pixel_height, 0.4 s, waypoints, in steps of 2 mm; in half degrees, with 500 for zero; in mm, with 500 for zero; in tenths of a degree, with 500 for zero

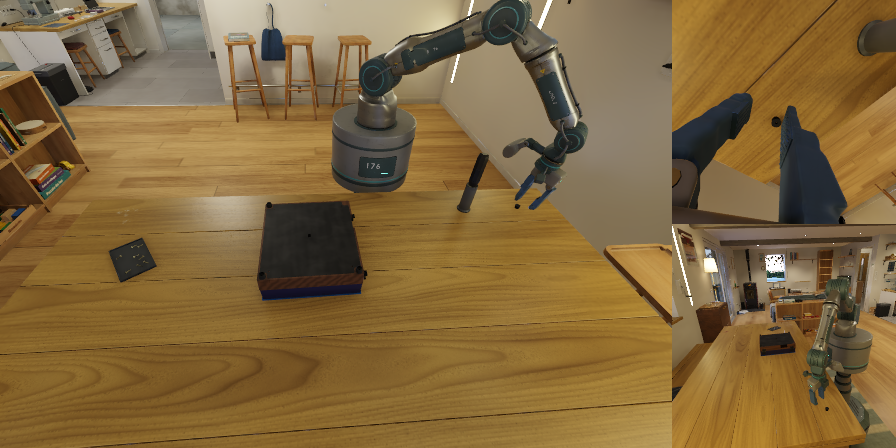R 665 637 869, -11 98 14, -58 -17 80, 40. Base. Camera 1467, 1 67 75, 100 -2 0

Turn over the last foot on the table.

R518191410503474501500 B500500500
